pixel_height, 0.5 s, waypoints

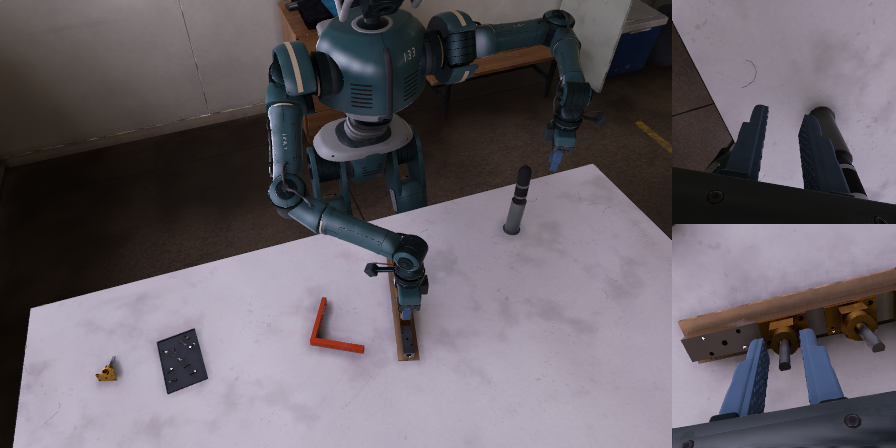R 112 1059 724, -1 100 0, -1 0 100, 26. L 539 936 1098, 0 100 -1, -23 -1 -97, 26. Base. Camera 1123, -4 72 69, 100 5 0

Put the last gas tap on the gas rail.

R400295106500496500500 L561139263500500500500 B500500500
